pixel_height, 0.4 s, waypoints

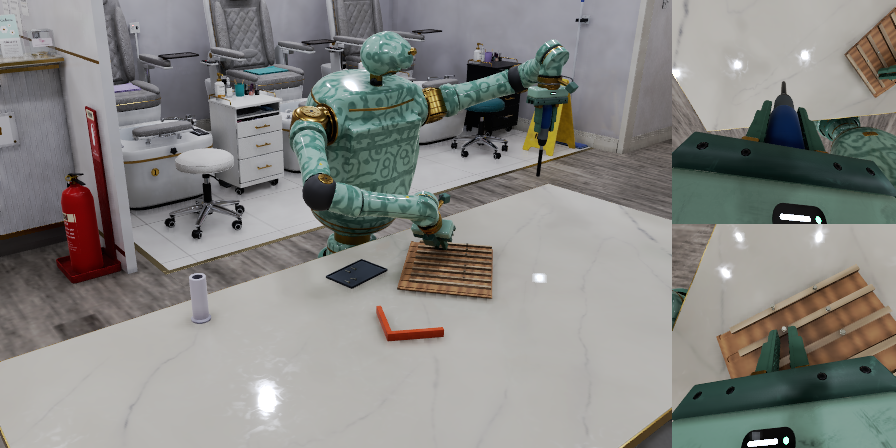R 302 785 1772, 35 75 56, 88 -5 -48, 13. L 619 483 1950, 0 100 0, -95 0 -30, 34. Base. Camera 816, 0 38 93, 100 0 0

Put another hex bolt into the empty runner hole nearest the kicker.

R438238050501504506499 L543126334500500500466 B500500500
